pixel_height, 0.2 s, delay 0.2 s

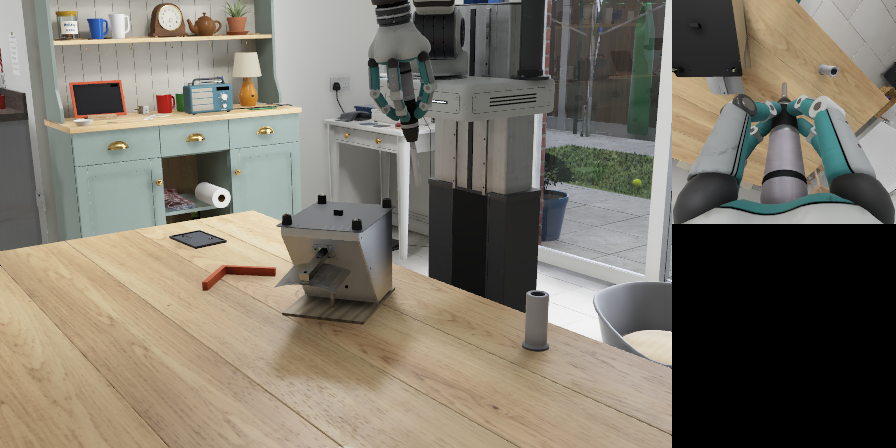R 121 150 1391, 15 98 10, 28 6 -96, 26, tips 0 -19 146, 19 -6 147, 12 18 147, -13 18 147, -19 -6 147. Base. Camera 571, -1 24 97, 100 2 0

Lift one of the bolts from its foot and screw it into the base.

R387115409491434490485t499517490i474510483m479478480r520478482l528512480 B500500500
